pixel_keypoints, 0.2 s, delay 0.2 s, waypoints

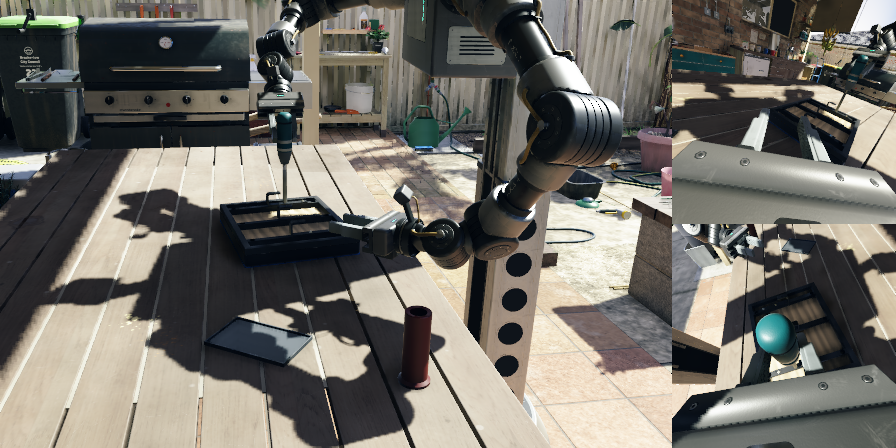R -122 -208 1541, 15 86 -48, -98 5 -20, 36. L 13 -1 1211, -85 -17 50, 53 -29 80, 40. Base. Camera 543, 2 -94 -34

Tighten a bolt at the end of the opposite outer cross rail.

R443312501457369500438370501 L563516500514491500497505500 B500500499
